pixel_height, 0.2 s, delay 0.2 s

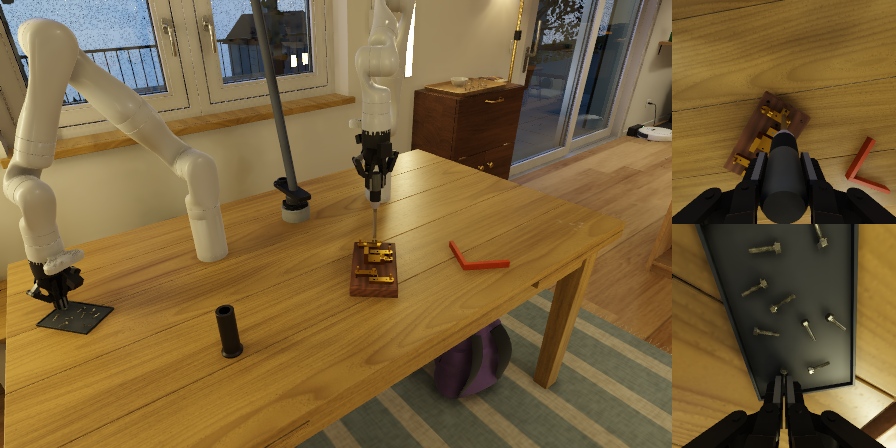R -721 658 840, -15 99 4, -41 -2 -91, 2. L 95 449 1071, 0 100 -1, 90 0 43, 31. Camera 687, -1 48 88, 100 3 0

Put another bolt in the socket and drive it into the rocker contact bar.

R060299031501500500498 L374180237500500500469
